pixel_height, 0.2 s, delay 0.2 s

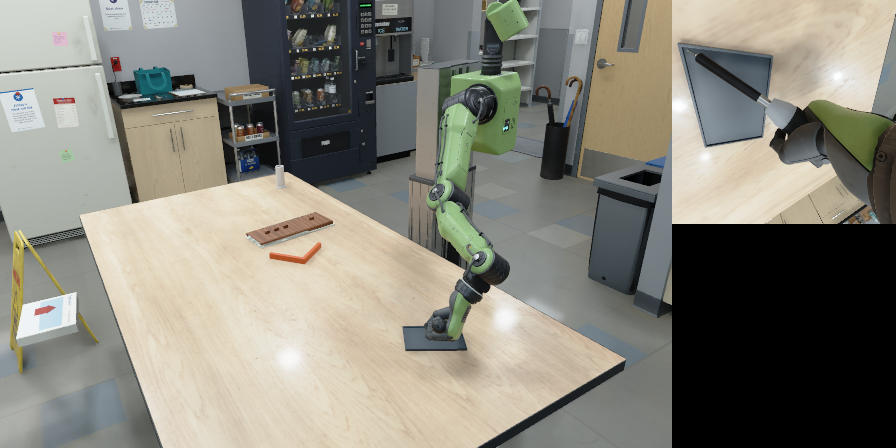R 165 707 1001, -89 36 27, 13 77 -62, 0, tips 35 64 103, 20 38 67, 5 37 66, -10 35 60. Base. Camera 778, -2 40 92, 100 4 0

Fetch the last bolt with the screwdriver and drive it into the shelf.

R418328071501500499500t500501499i501506491m500510493r500509493
